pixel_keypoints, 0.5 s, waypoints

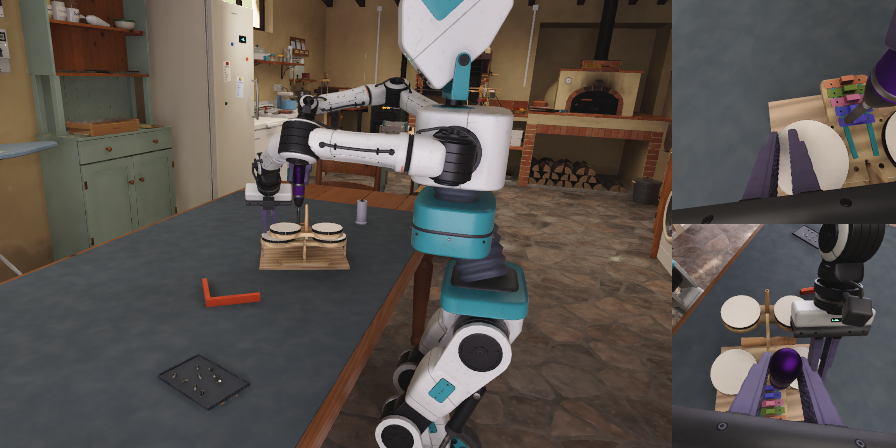R -112 -134 1475, -8 94 -34, -100 -6 7, 35. L -203 12 1496, -9 68 73, 99 0 12, 13. Base. Camera 1311, 4 -96 -29

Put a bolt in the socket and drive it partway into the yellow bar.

R466384503469436503455435502 L432465501438506501428506501 B500500500
